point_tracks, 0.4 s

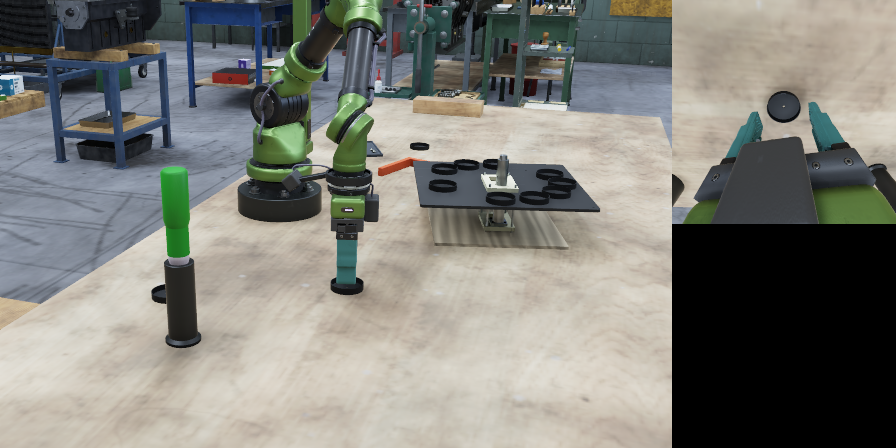R 17 65 1221, -1 94 33, -5 33 -94, 68. Camera 504, 1 -94 -33
0: (347.6, 191.0, 1.181)
1: (347.0, 254.6, 1.262)
2: (345.2, 276.1, 1.179)

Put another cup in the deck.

0: (347.8, 196.8, 1.184)
1: (347.1, 259.8, 1.266)
2: (345.3, 281.6, 1.183)
